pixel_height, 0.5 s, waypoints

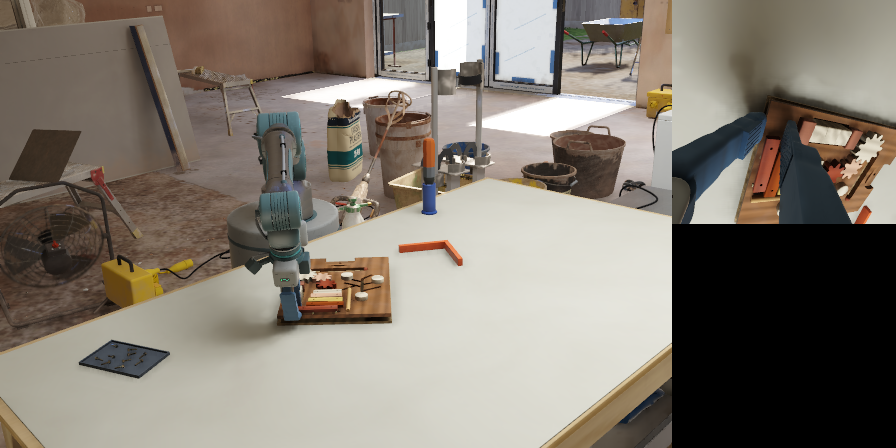R -124 678 1396, 2 96 29, 4 -29 96, 24. Base. Camera 713, -2 34 94, 100 5 0

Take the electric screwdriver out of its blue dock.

R287306037476501501500 B500500500
